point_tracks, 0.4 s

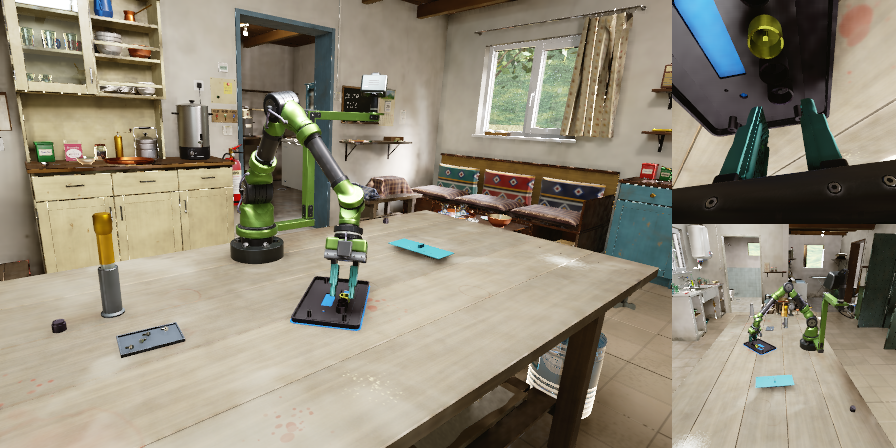R 15 157 919, -10 98 -17, 99 7 -15, 32. Camera 438, 3 -97 -25
0: (346.4, 239.8, 0.940)
1: (330.4, 290.2, 0.923)
2: (352.6, 292.4, 0.915)

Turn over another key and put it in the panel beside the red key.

0: (359.2, 224.4, 0.956)
1: (343.6, 273.7, 0.950)
2: (367.0, 275.8, 0.943)
